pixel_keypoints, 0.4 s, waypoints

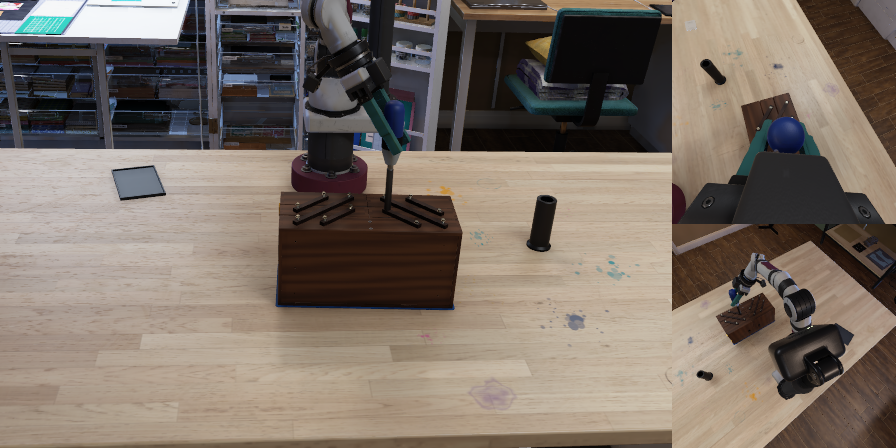R 103 -134 1347, 50 83 22, -35 43 -83, 35. Camera 808, 4 -88 -48

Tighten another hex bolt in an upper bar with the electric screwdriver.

R525283501565371498557385504
